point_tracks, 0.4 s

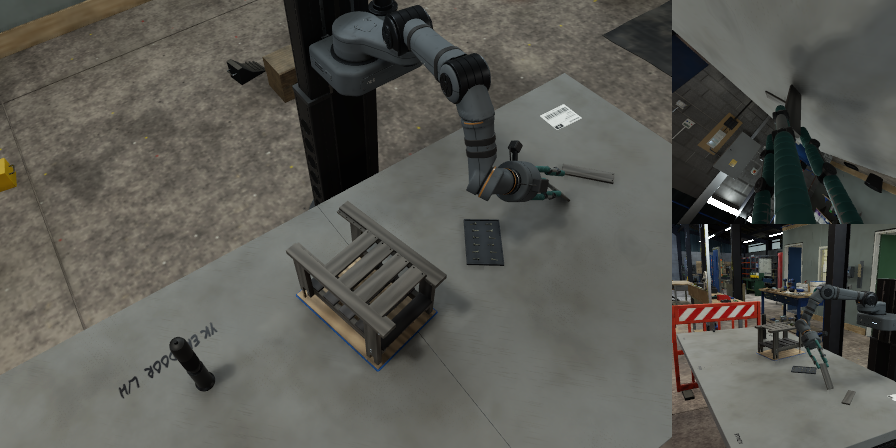R 571 -109 1435, 77 -4 63, -40 74 54, 46. Base. Camera 1242, -8 -60 -80
0: (526.4, 180.9, 1.359)
1: (559.4, 171.7, 1.417)
2: (544.0, 191.2, 1.453)
base: (0.000, 0.000, 0.000)

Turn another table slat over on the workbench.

0: (524.7, 185.2, 1.375)
1: (548.3, 188.1, 1.458)
2: (531.0, 204.9, 1.478)
